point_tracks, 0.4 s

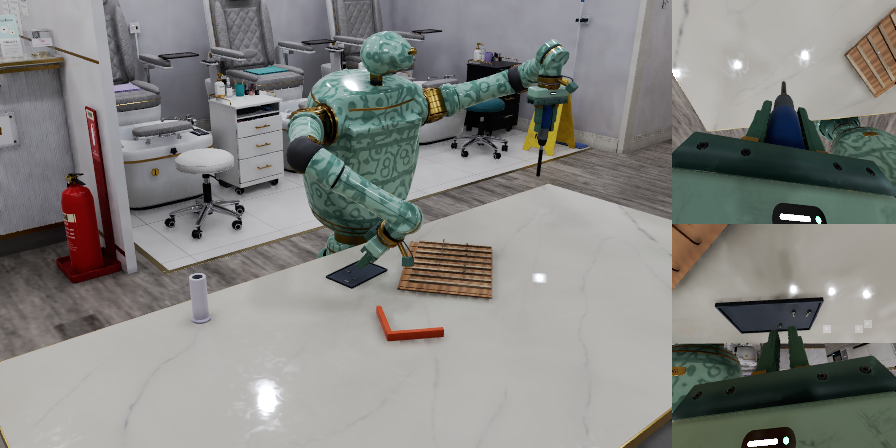R 73 103 1771, -47 57 68, -56 40 -72, 13. L 621 -288 1987, 0 93 37, -95 12 -28, 34. Base. Camera 816, 0 -93 -38
0: (385.9, 236.7, 1.690)
1: (365.8, 258.9, 1.783)
2: (359.1, 264.5, 1.759)
10: (547.7, 86.2, 1.943)
11: (535.2, 127.2, 1.980)
12: (550.9, 125.9, 1.995)
base: (0.000, 0.000, 0.000)

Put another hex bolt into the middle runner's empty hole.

0: (382.8, 244.0, 1.692)
1: (360.9, 265.7, 1.783)
2: (353.6, 270.0, 1.758)
10: (547.7, 85.8, 1.942)
11: (540.2, 126.5, 1.984)
12: (546.0, 126.0, 1.990)
